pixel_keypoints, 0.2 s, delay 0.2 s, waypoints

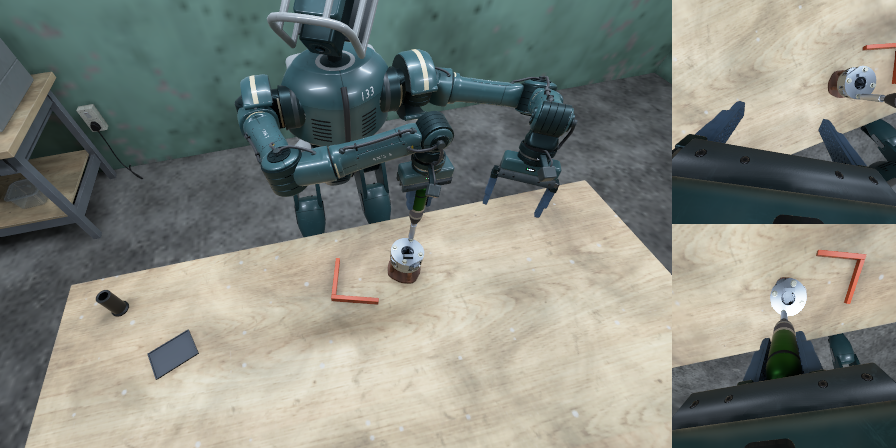R 199 -53 825, 5 60 80, -98 19 -8, 33. L 414 -45 805, -5 77 63, -92 -28 28, 104. Base. Camera 907, -5 -60 -80

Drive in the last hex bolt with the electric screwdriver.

R589412500586465498577467502 L694402500 B500500500
